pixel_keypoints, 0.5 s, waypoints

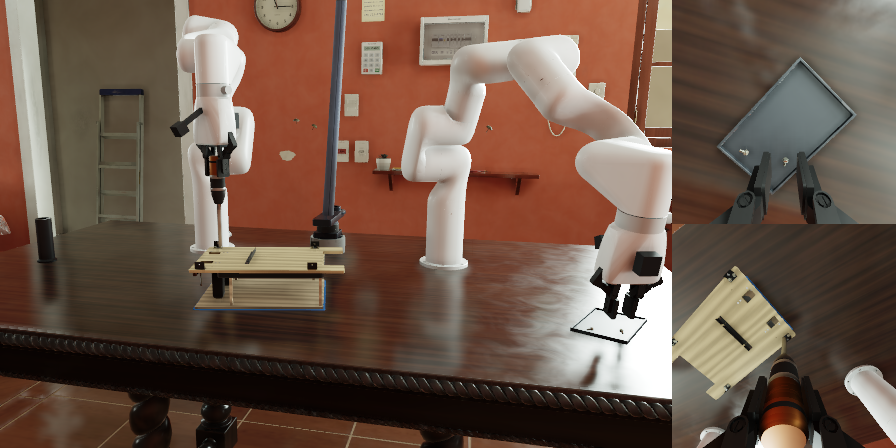R -268 -131 1247, 1 98 17, -76 -11 64, 34. L 514 144 997, -2 93 36, 100 -1 6, 26. Camera 386, 1 -98 -19

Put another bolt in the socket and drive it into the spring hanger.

R382318500389399503378399497
